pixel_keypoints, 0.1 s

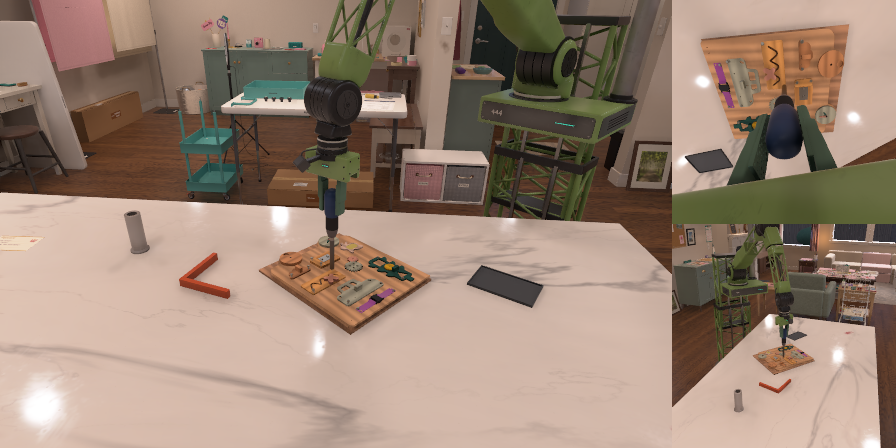R -9 -28 971, -1 90 44, -81 -27 53, 34. Base. Camera 593, 0 -89 -45

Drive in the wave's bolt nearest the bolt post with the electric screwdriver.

R495406502503487505487480499 B500500500
